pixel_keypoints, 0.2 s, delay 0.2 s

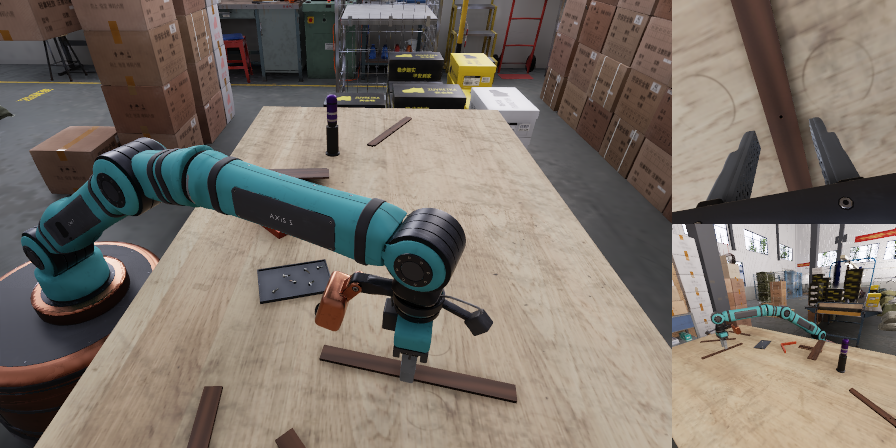R 115 213 628, 2 81 58, -26 57 -78, 46. Base. Camera 572, -1 -82 -58

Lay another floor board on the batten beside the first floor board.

R580623502574678499570726505 B500500500
